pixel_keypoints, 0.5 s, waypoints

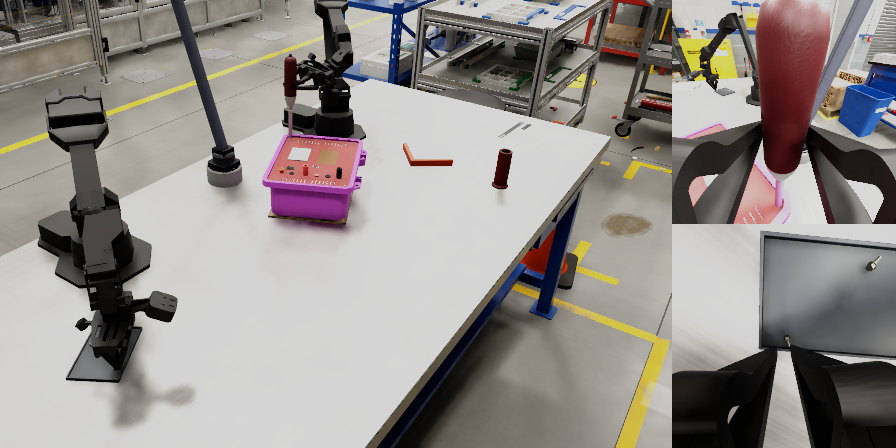R -393 249 1157, -3 86 51, -11 -51 85, 12. L -126 -384 1773, -77 50 -39, -60 -39 70, 34. Camera 852, 3 -86 -52

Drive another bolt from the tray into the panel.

R275624500284711500287693500 L487267500450291498458296502
